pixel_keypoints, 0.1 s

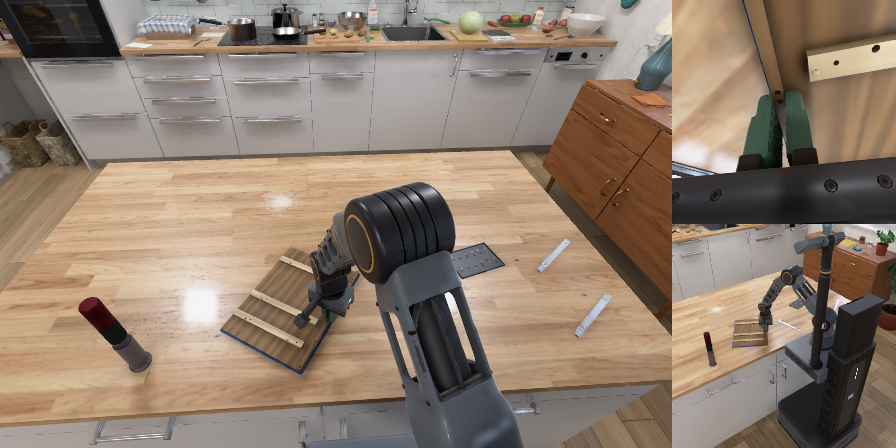R -10 221 814, 1 73 68, -89 -31 35, 8. Base. Camera 743, 0 -73 -68

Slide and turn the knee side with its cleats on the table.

R491598477496645480489638478 B500500500
